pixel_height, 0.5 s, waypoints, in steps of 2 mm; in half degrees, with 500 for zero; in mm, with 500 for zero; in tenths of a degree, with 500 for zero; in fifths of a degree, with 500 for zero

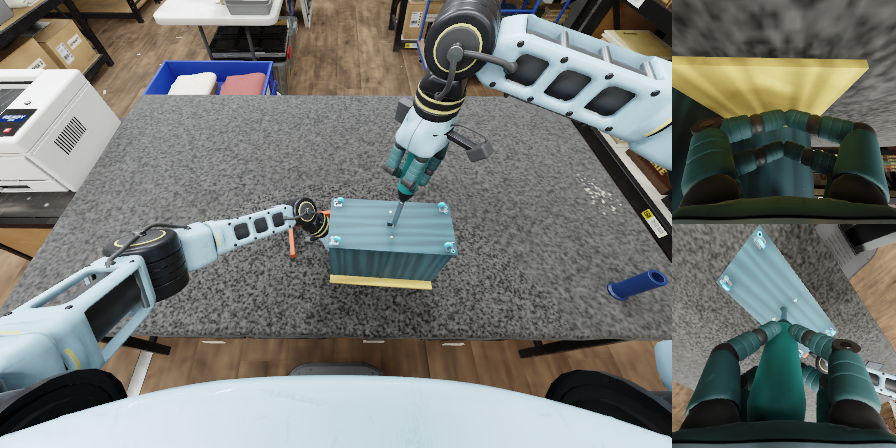R 128 355 317, -2 100 0, -71 -1 -70, 6, tips 22 -10 128, 19 12 129, -19 5 127, -19 -8 128. L 59 678 341, 67 74 -4, 6 0 100, 0, tips 19 7 108, 19 -5 107, -19 -6 108, -19 6 108. Base. Head 0 58. Camera 1459, 0 85 53, 100 0 0

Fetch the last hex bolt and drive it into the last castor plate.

R409177551501500499494t496520489i500467478m500475482r500528480 L356247390t500498498i500504498m500505497r500495497 B500500500
